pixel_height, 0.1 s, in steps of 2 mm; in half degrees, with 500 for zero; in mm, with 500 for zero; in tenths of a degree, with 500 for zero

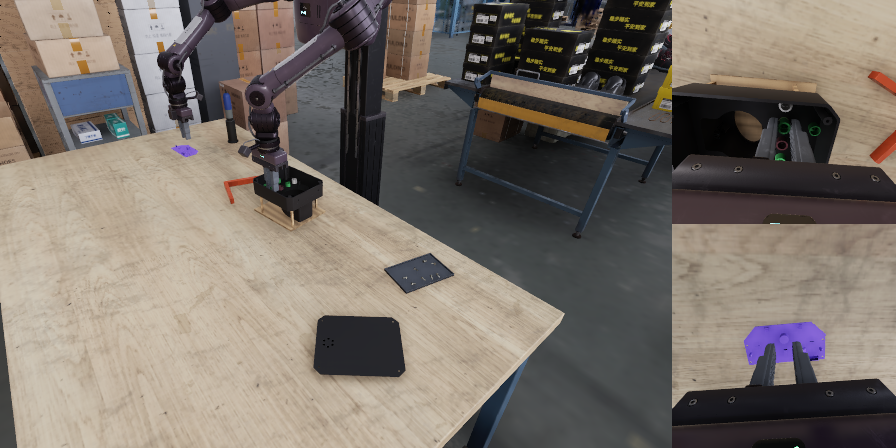R -615 572 1509, 1 100 0, 71 0 -70, 20. L -187 545 1022, 1 100 1, -74 0 67, 15. Base. Camera 1394, 1 55 83, 100 -1 0

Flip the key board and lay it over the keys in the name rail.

R185135411 L272186423500500501485 B500500500
